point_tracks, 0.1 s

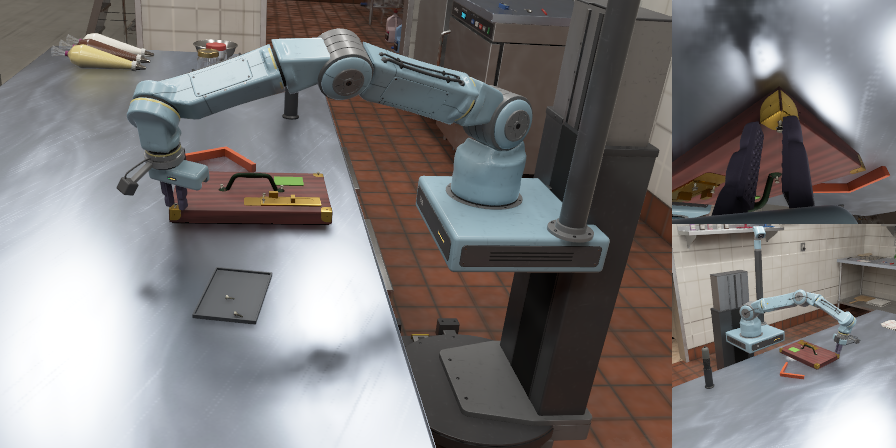R -307 -45 1304, -1 78 63, -93 -24 28, 17. Base. Camera 586, 7 -90 -43
0: (161.7, 144.5, 1.229)
1: (179.7, 201.3, 1.299)
2: (162.5, 196.7, 1.310)
base: (0.000, 0.000, 0.000)

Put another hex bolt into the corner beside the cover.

0: (161.7, 144.5, 1.229)
1: (178.9, 201.1, 1.299)
2: (163.2, 196.9, 1.309)
